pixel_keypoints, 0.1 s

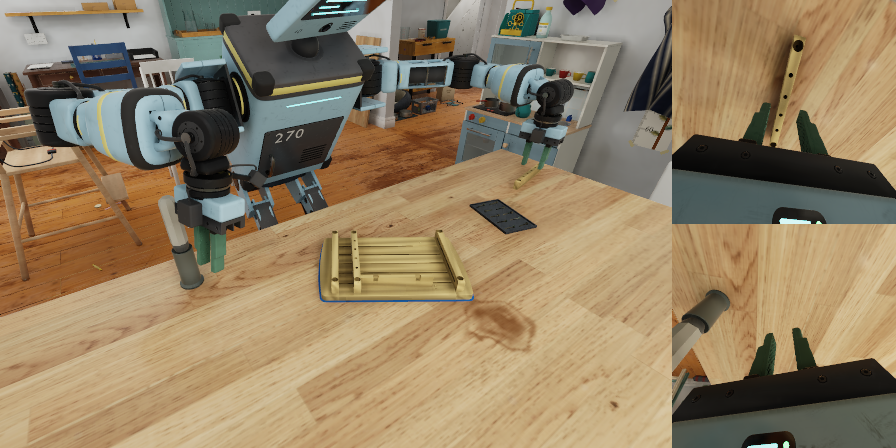R -210 61 588, -12 91 39, 83 31 -47, 25. L 613 -190 1094, 1 84 55, 70 39 -61, 38. Base. Camera 506, -1 -84 -55

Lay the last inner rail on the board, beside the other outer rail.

R373451500 L705356506
